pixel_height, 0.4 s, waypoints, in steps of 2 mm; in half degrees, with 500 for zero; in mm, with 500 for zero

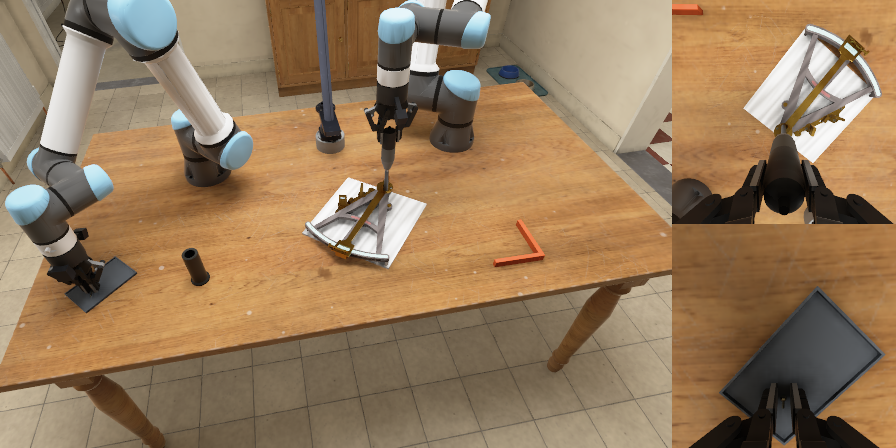R -645 835 613, -1 100 -1, 99 1 13, 13. L 119 625 923, 0 100 0, -99 0 -17, 37. Camera 1625, -2 72 69, 100 3 0

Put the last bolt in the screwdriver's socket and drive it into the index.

R087283396500500500500 L388134499501499500490
